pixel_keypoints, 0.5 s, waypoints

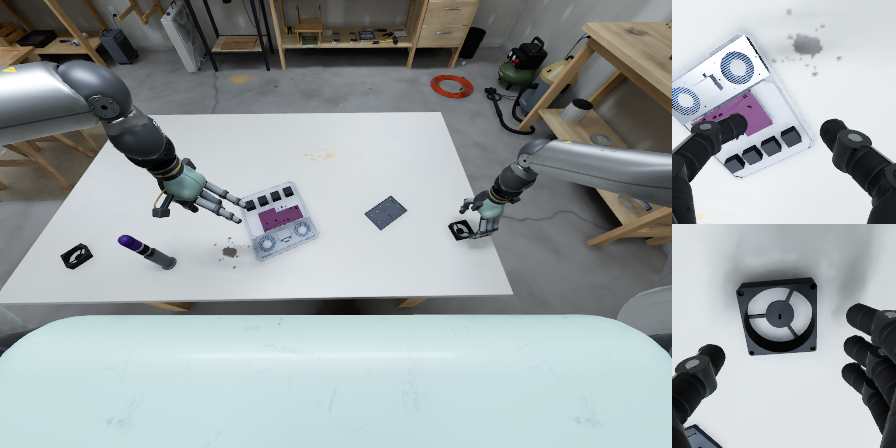R 477 -6 794, -1 50 86, 25 84 -49, 83, tips 0 -51 145, 23 50 147, 0 50 147, -23 49 147. L -344 -38 591, 0 49 87, -99 -14 8, 50, tips 0 35 145, 23 -102 129, 0 -33 146, -23 -102 129. Base. Head 0 60. Camera 763, 0 -50 -87

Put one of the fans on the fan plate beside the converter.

R643479565617486559633525557t500500500i500499500m500499500r500500500 L342432500358475500381480501t500499500i500500500m500501500r500500500 B500500500
